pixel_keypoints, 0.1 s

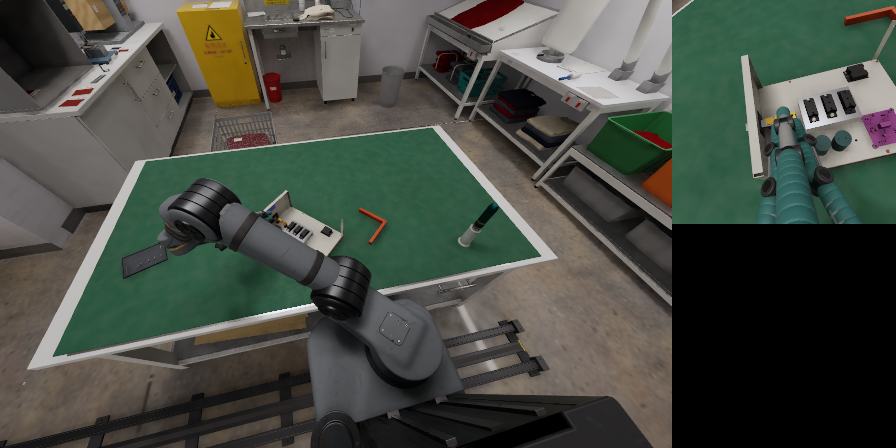R -248 -28 811, 46 -20 87, 88 -5 -48, 9. Base. Camera 771, 0 -60 -80

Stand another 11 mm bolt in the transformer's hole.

R408504536432493527436493533
